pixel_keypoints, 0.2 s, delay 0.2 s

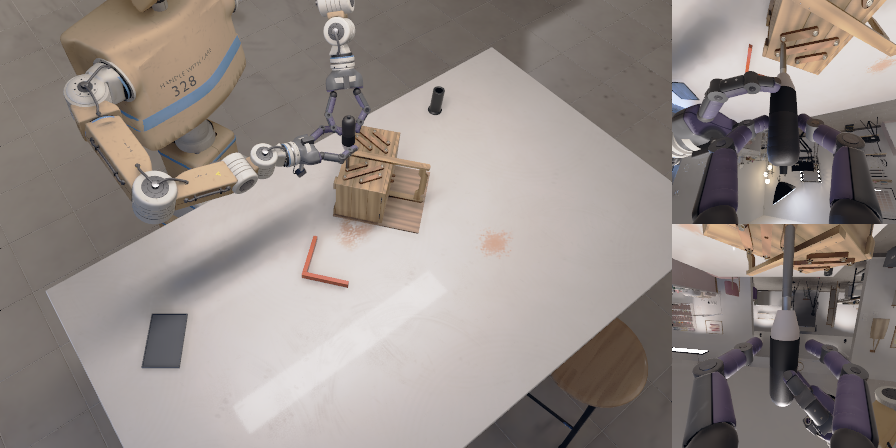R 27 -217 1430, 86 -28 42, -47 -74 48, 50, tips 0 -34 146, 0 33 146. L 32 -242 1407, 10 94 33, 98 -14 12, 28, tips 0 22 145, 0 -23 146. Base. Camera 2135, 0 -55 -84

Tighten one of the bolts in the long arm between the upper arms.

R465400489515399488500369491t500500500 L504294487515365486502368488t500473488i500541477 B500500500
